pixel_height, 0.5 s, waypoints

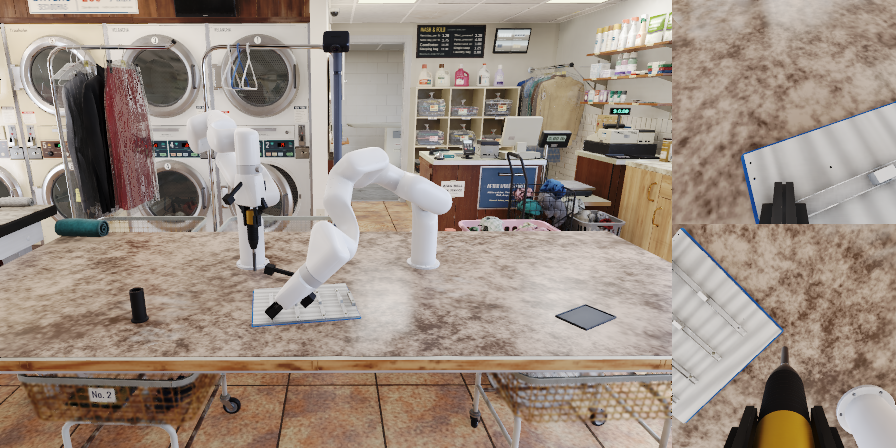R -272 380 1420, 2 100 0, -82 1 57, 35. L -179 586 1185, -69 71 13, 19 0 98, 0. Camera 627, 0 27 96, 100 0 0

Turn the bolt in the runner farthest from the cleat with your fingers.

R251217248500500500465 L273307043500477500515
